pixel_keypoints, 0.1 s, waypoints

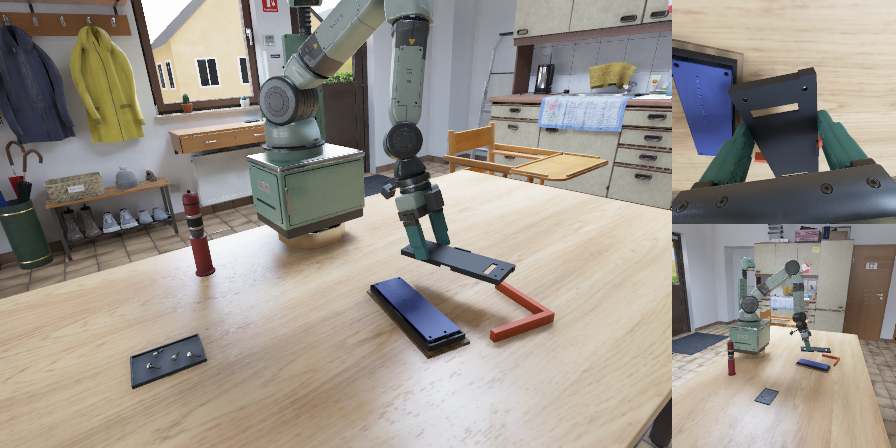R 200 47 775, 31 94 12, 70 -31 65, 71. Camera 1195, -6 -93 -37

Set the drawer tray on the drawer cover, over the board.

R565457471564552476593535454
